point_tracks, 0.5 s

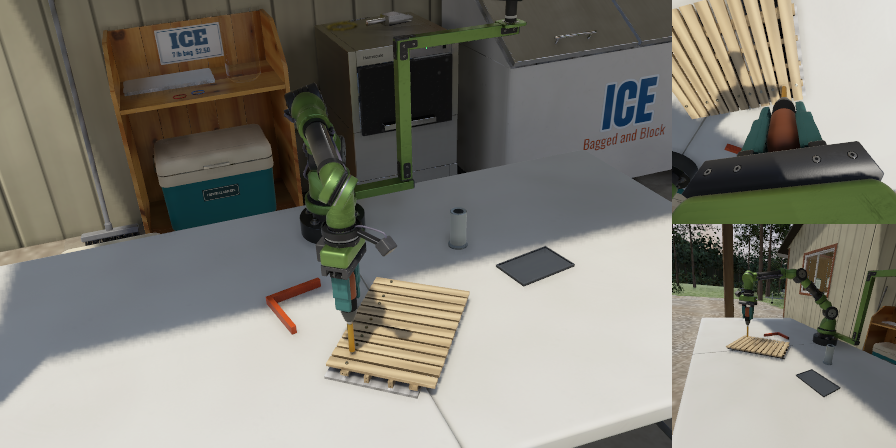R 21 133 1199, 8 87 48, -37 48 -79, 33. Camera 1622, -8 -87 -49
0: (341.6, 239.4, 1.141)
1: (352.0, 288.3, 1.220)
2: (341.4, 304.9, 1.178)

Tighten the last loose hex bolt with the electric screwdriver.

0: (341.3, 238.4, 1.139)
1: (348.5, 292.5, 1.205)
2: (344.6, 298.8, 1.189)
